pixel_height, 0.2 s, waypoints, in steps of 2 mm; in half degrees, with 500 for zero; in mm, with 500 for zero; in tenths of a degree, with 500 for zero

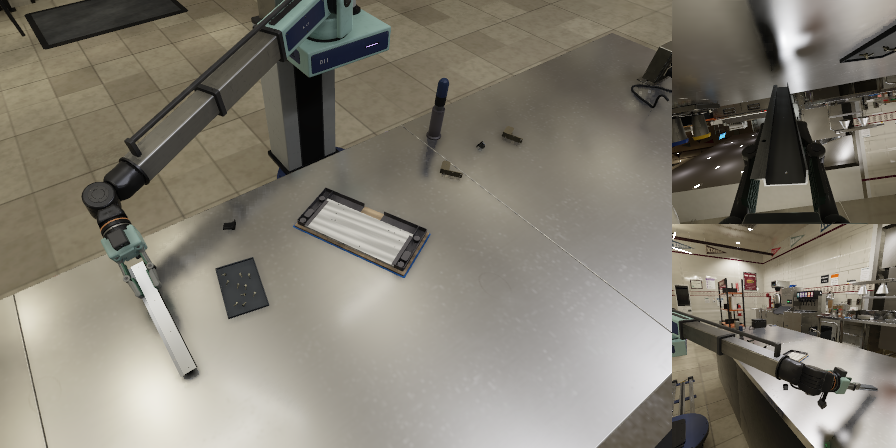R -408 787 531, 54 36 -76, 84 -14 53, 26. Base. Camera 1647, -1 74 67, 100 1 0

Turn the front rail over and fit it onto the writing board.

R146281430490494511491
